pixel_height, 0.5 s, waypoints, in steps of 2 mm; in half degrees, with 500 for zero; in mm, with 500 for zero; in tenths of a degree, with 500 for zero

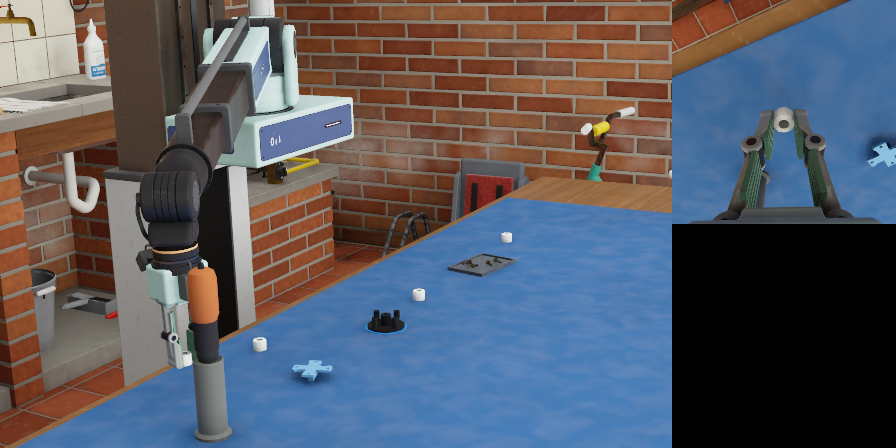R -237 563 1486, 1 100 1, 78 -2 63, 20. Base. Camera 1379, -1 25 97, 100 4 0

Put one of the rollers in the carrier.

R305317412511500488489
